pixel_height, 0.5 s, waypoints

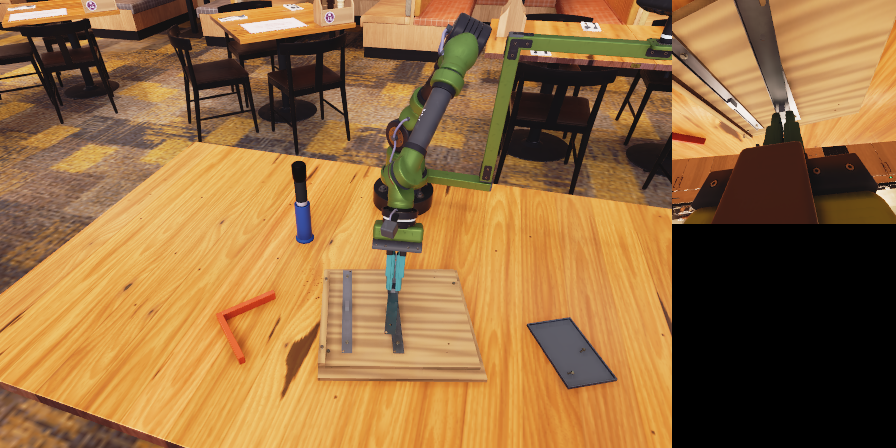R 102 628 629, -7 91 -40, 99 0 -16, 7. Camera 720, -1 60 80, 100 2 0

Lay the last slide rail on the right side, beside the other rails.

R439293061501485500493
